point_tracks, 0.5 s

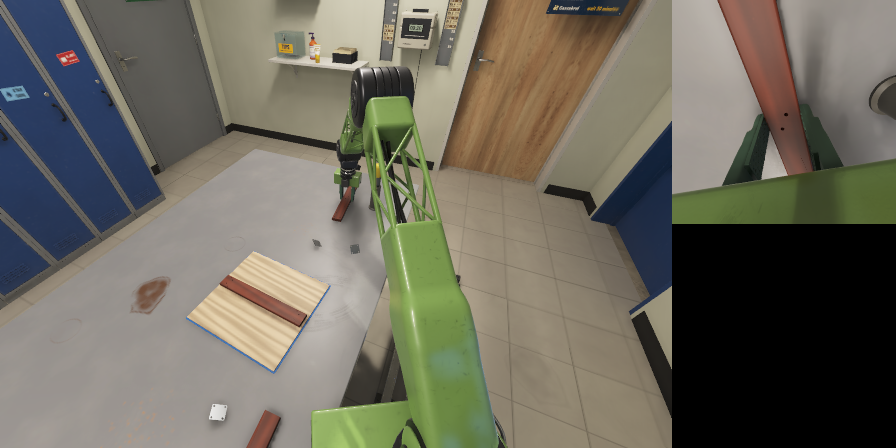R 50 -113 1229, 0 75 66, 95 21 -23, 40. Base. Head -5 42. Camera 748, 0 -74 -67
0: (346.8, 175.5, 1.150)
1: (339.8, 197.0, 1.237)
2: (352.4, 199.5, 1.222)
base: (0.000, 0.000, 0.000)
head: (-0.089, 0.733)

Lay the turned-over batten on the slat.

0: (347.4, 167.6, 1.123)
1: (341.2, 190.3, 1.209)
2: (352.0, 192.4, 1.197)
head: (-0.086, 0.734)
